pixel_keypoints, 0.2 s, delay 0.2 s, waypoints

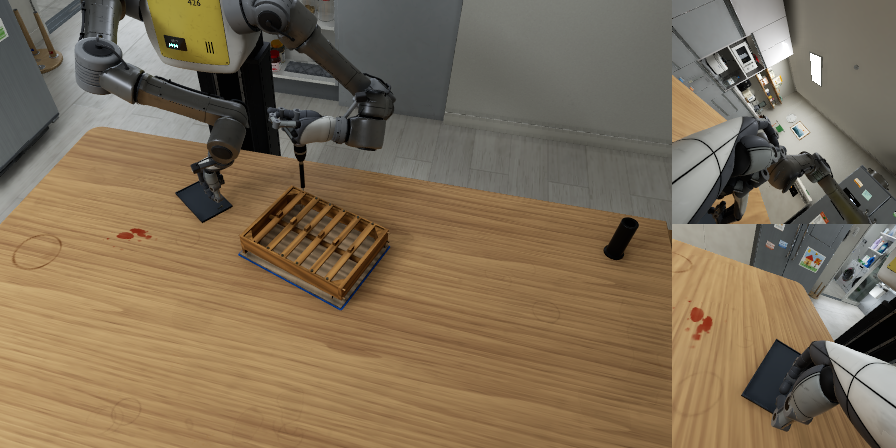R -325 -69 1445, 5 81 58, -61 -44 66, 0, tips 18 41 122, 19 60 124, 6 47 80, -11 43 72. L -143 -276 1286, -83 -50 24, 51 -53 68, 0, tips 25 -83 120, 25 -85 101, 5 -35 63, -12 -32 58. Base. Camera 1816, -1 -68 -73

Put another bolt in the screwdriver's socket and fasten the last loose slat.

R371397501383457506379451505t500500500i500500500m500500500r500500500 L481359498442322499437327499t503487489i500507499m500496499r500497497 B500500500
